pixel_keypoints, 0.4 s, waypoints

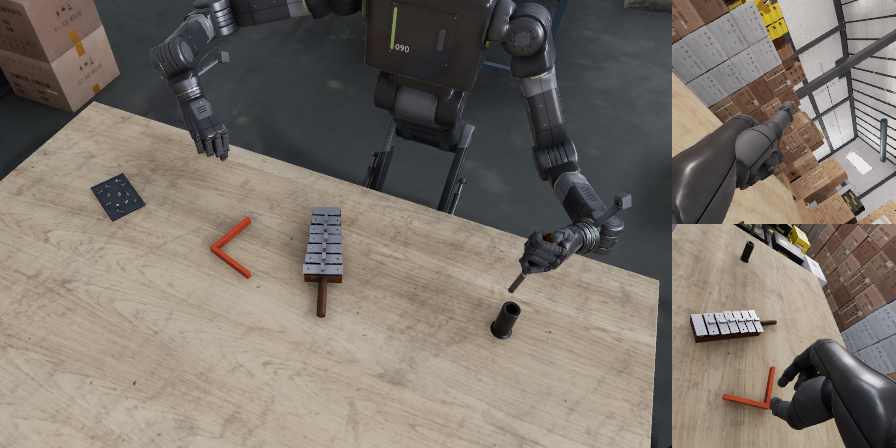R -266 -163 1210, 0 64 77, 60 62 -51, 6, tips 15 31 124, 15 62 126, 6 44 74, -10 40 66, -21 39 59. L 344 13 997, -94 -34 -6, 20 -67 71, 0, tips 65 -95 79, 22 -39 73, 5 -35 68, -11 -35 68, -30 -50 76. Base. Camera 1083, 1 -64 -77

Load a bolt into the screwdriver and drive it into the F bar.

R372329502379388500384395503t500500500i500500500m500500500r500500499l500500500 L737539499679502500680513500t499499500i500500496m500498496r500498497l500500499 B508428500
